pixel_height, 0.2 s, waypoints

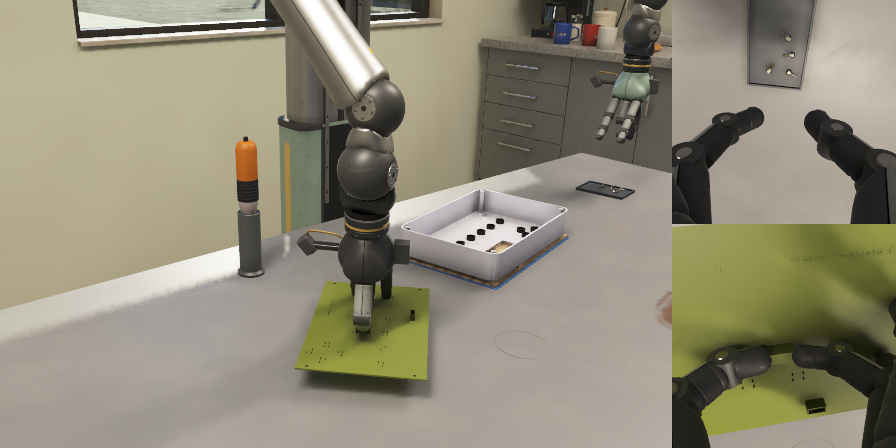R 46 478 878, 2 99 13, 14 -13 98, 13, tips 0 -18 129, 23 79 145, 0 13 130, -23 78 145. L 679 371 1585, 0 100 0, 66 0 75, 29, tips 0 24 145, 23 -103 129, 0 -22 146, -23 -102 129. Base. Camera 514, 0 35 94, 100 -1 0

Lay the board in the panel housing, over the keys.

R365315042500500500487t500506497i500500500m500490495r500500500 L625134142500500500501t500500500i500501500m500500500r500500500 B500500500
